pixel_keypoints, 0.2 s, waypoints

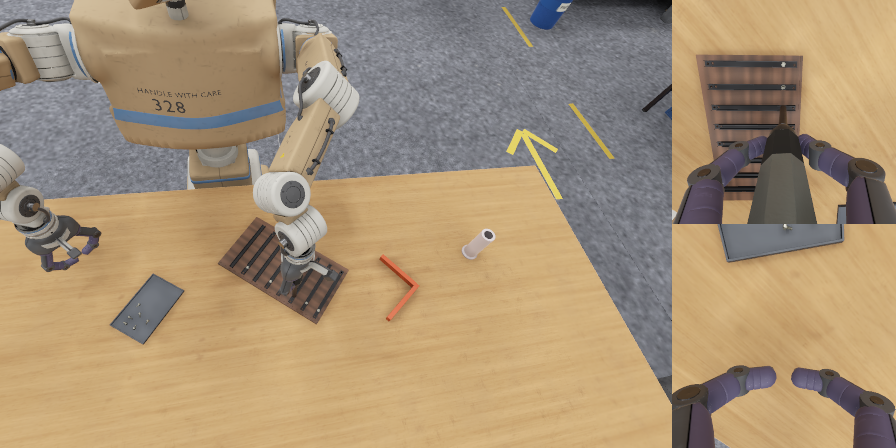R -588 77 783, -12 49 86, -60 66 -46, 12, tips 0 -15 130, 0 14 130. L -92 124 770, -14 49 86, -44 75 -50, 23, tips 0 19 145, 0 -20 146. Base. Camera 1637, 12 -49 -86

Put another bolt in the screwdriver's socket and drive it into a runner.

R216512501253542499243553503t500500500i500501500 L467534521459580515464566507t500477489i500534484 B500500500
